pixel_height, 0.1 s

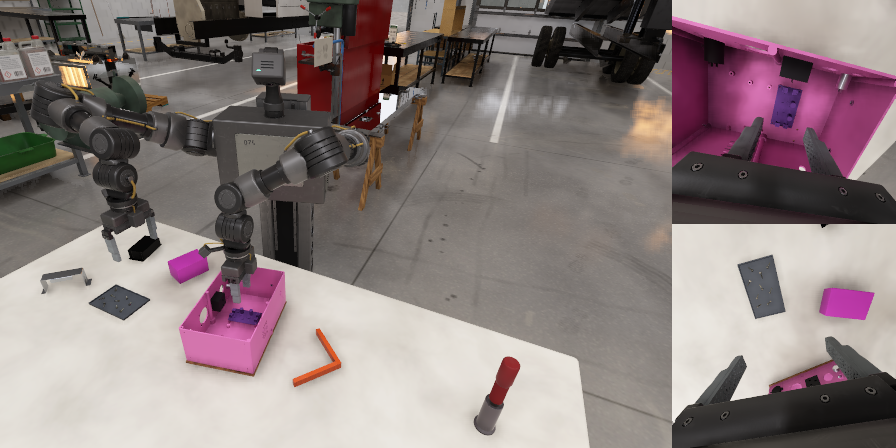R -525 615 846, 0 100 0, 42 0 91, 110. L -231 716 788, 0 100 -1, 19 1 98, 56. Base. Camera 838, 2 53 85, 100 -4 0

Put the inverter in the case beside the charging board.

R135244223 L239277167500500500500 B500500500
